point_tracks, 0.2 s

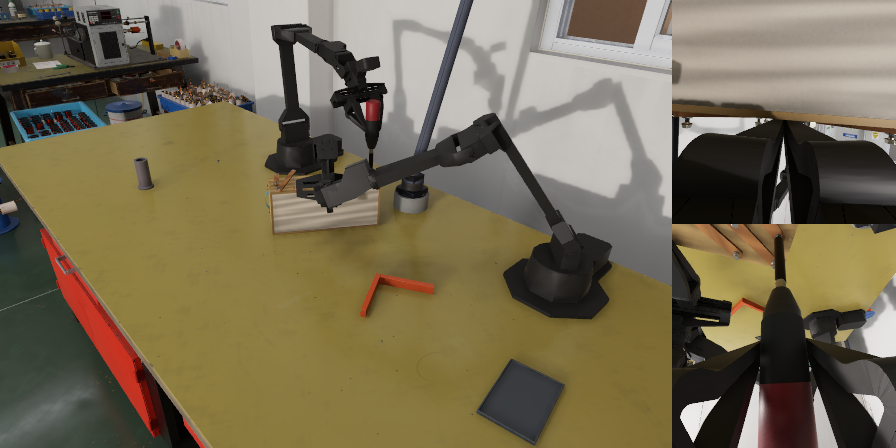R 92 -244 1206, 37 90 -21, 86 -26 43, 36. L -27 -105 1231, -8 -21 98, -100 5 -7, 0. Camera 664, 1 -86 -50
0: (353.4, 85.1, 1.231)
1: (362.4, 127.5, 1.194)
2: (381.0, 123.6, 1.218)
10: (327.7, 188.4, 1.114)
11: (320.6, 182.2, 1.231)
12: (328.4, 181.9, 1.232)

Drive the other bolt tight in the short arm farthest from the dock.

0: (353.5, 85.0, 1.231)
1: (364.1, 127.2, 1.197)
2: (379.4, 124.0, 1.217)
10: (327.7, 188.5, 1.114)
11: (320.6, 182.2, 1.230)
12: (328.4, 181.9, 1.232)
